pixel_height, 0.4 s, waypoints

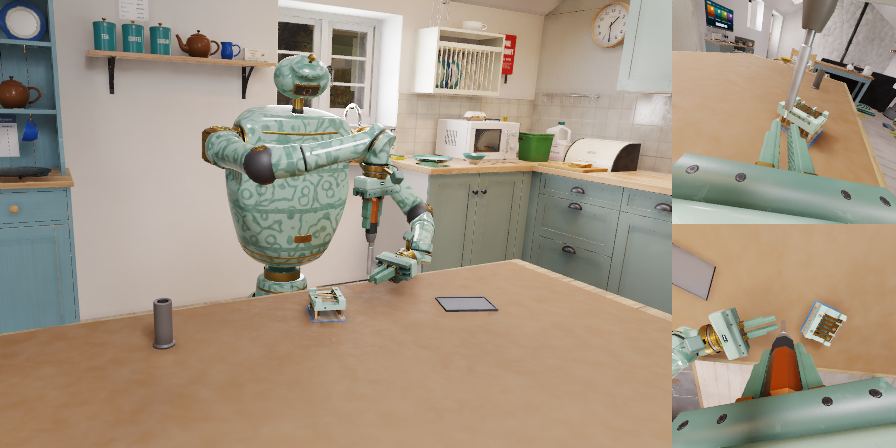R 103 313 1349, -2 100 1, -67 -1 -75, 29. L 125 470 1367, -66 16 -73, -74 0 67, 11. Base. Camera 549, 1 23 97, 100 -4 0

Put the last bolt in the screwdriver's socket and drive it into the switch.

R334228229500500500490 L375277079504500496500
